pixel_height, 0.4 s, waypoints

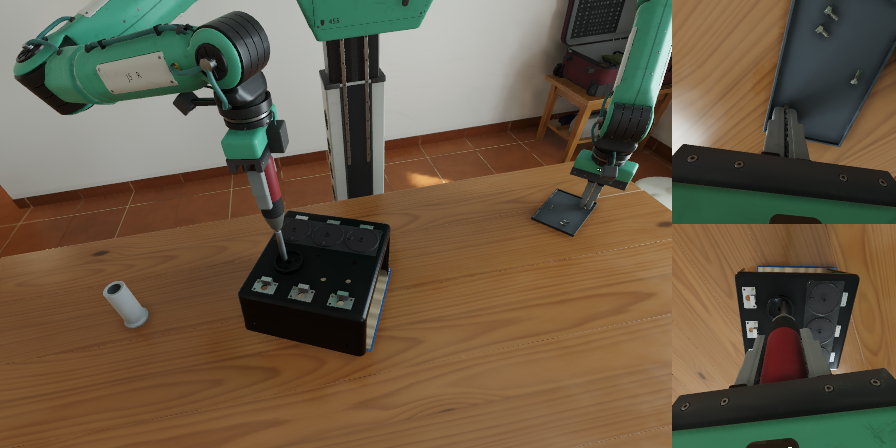R -134 338 455, 0 100 -1, 10 1 100, 36. L 562 609 693, 0 100 0, -75 0 66, 2. Camera 624, -5 67 74, 100 8 0

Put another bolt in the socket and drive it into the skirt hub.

R267193281500500500464 L586201015500501501498
